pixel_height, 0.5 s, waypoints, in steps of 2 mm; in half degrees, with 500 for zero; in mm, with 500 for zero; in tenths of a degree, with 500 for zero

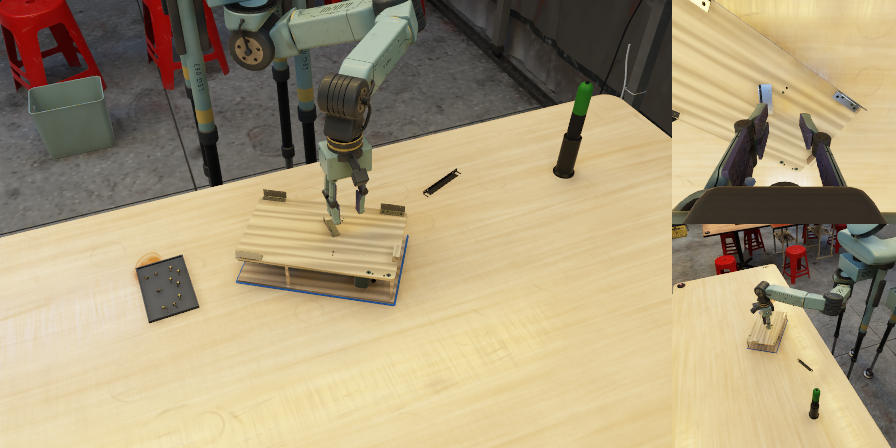R -2 827 933, 1 100 -1, 94 0 34, 40. Base. Camera 1713, -2 68 73, 100 3 0

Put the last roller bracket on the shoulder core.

R335207439500500501500 B500500500
